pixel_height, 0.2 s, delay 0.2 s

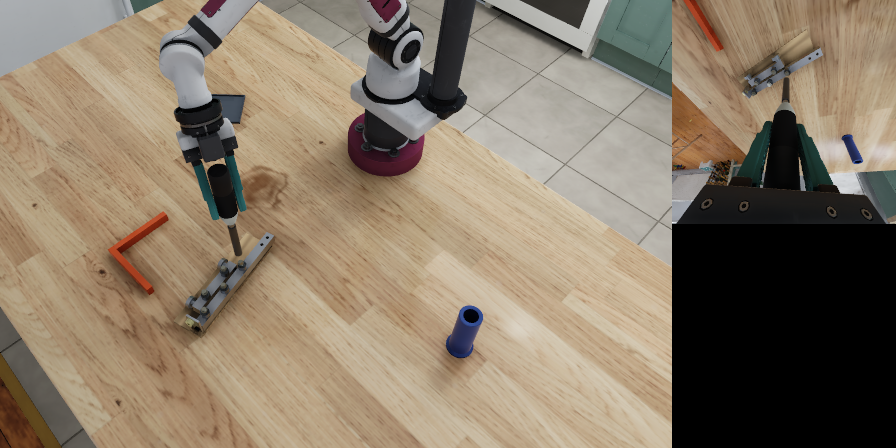R -178 721 572, 16 91 -38, 92 0 39, 34. Camera 940, 0 80 60, 100 0 0

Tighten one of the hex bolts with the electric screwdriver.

R227211206500500500486
